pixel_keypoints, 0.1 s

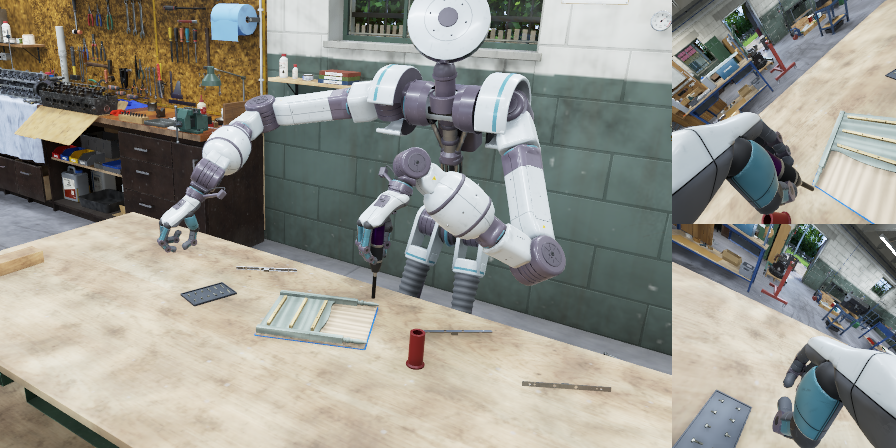R -487 82 1865, -3 94 33, -81 17 -56, 7, tips 24 39 133, 27 78 135, 9 54 93. L 103 79 1571, 3 94 34, 73 -25 64, 24, tips 23 -31 153, 35 -75 154, 11 -76 155. Base. Camera 1608, 3 -94 -33

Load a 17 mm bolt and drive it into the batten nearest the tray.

R341483500346537499340539501t500500500i500500500m500500500 L538478500542541497534545503t504466489i496519493m497521489 B493466501
